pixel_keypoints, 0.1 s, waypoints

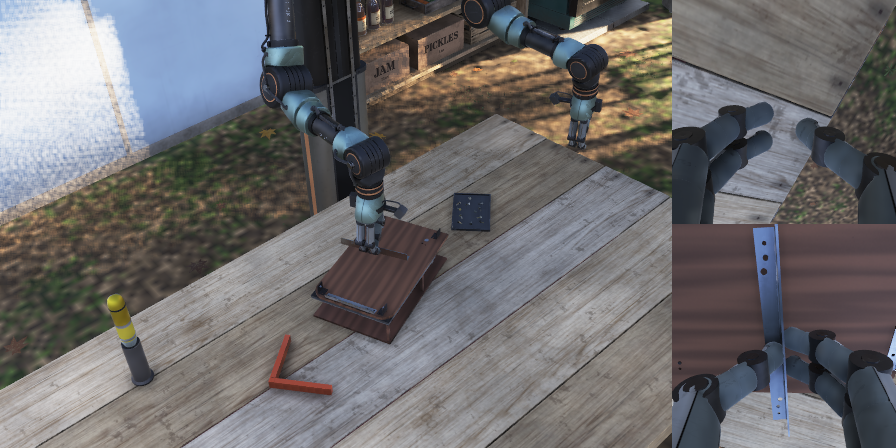R 82 47 1701, 8 78 63, -44 59 -68, 0, tips 0 -7 145, 12 7 146, -12 7 146. L 624 -217 1971, 16 68 72, 48 -69 54, 16, tips 0 17 146, 12 -16 147, -12 -16 147. Base. Camera 2012, -8 -77 -63

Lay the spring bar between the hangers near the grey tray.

R533460505537519506536529505t500506497i500496498m500495498 L745317500744364501739379499t500500500i500500500m500500499 B500500500
